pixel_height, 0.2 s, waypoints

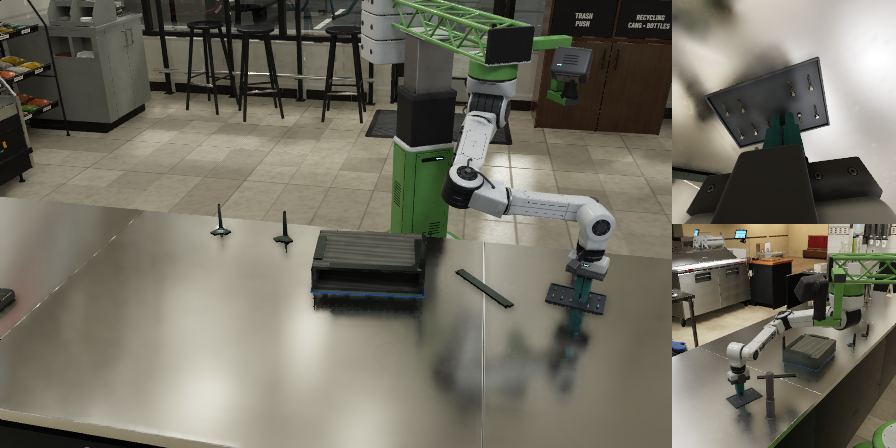R 654 939 1418, 0 100 0, 83 0 -55, 6. Base. Camera 965, 0 45 89, 100 1 0

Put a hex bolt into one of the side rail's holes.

R580295026500529500494 B500501500
